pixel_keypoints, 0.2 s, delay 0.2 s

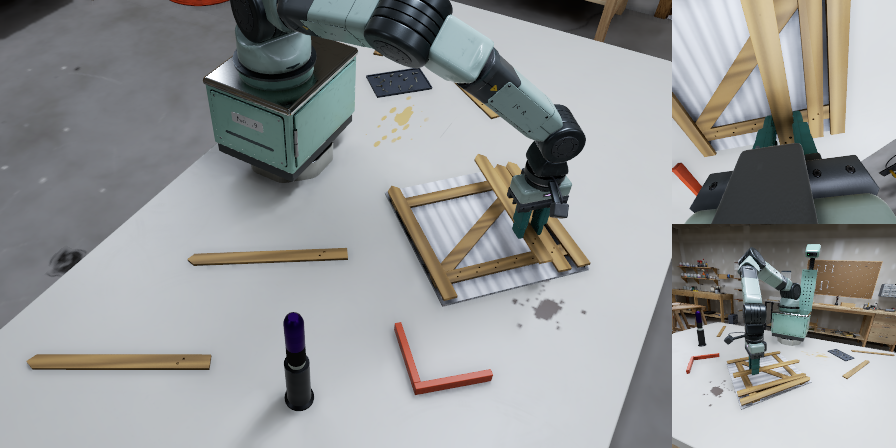R 361 7 1224, 0 69 72, 97 -18 18, 26. Camera 958, 0 -69 -72

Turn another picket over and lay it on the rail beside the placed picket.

R706443519682515517701508517
